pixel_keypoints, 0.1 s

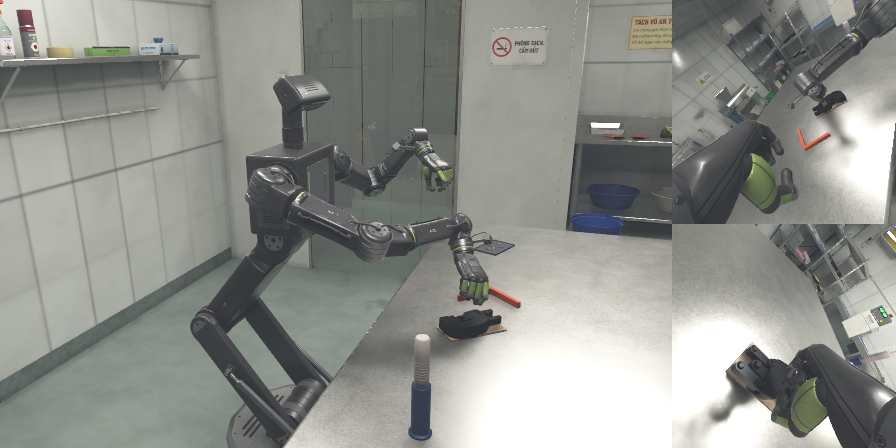R 374 222 1563, -16 97 18, 39 23 -89, 9, tips 17 30 107, 18 64 108, 7 43 74, -10 40 66, -22 39 59. L 338 -103 1872, 12 99 11, -46 -4 89, 11, tips 18 -28 106, 18 -66 108, 6 -43 74, -10 -40 66, -22 -39 59. Base. Camera 749, -2 -95 -30

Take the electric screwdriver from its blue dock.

R641556500628613502636620497t500500500i500500500m500500500r500500500l500500500 L596399500598453498601453502t500499500i500500500m500500500r500500500l500500500 B500500500
